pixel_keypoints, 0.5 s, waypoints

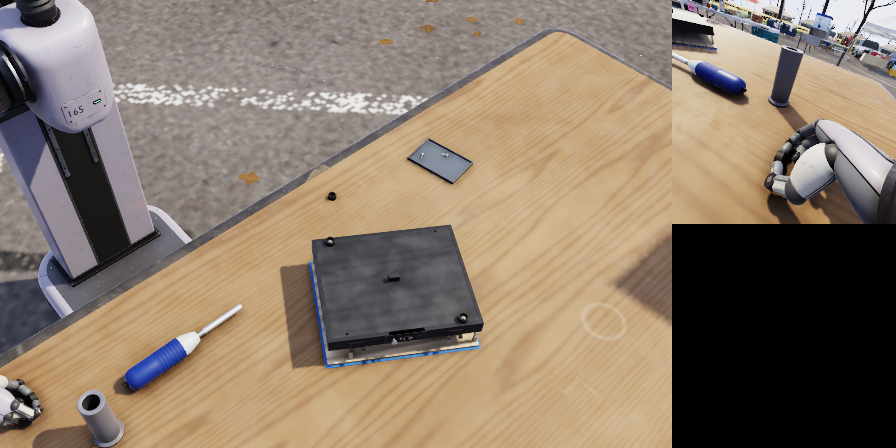R -476 278 1099, 36 26 90, 68 59 -44, 6, tips 15 25 90, 15 51 92, 5 36 58, -9 35 51. Base. Camera 1788, 1 -64 -77

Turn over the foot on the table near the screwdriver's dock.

R143757502199754501205768502t500502499i500497499m500500501r500500500 B500500500
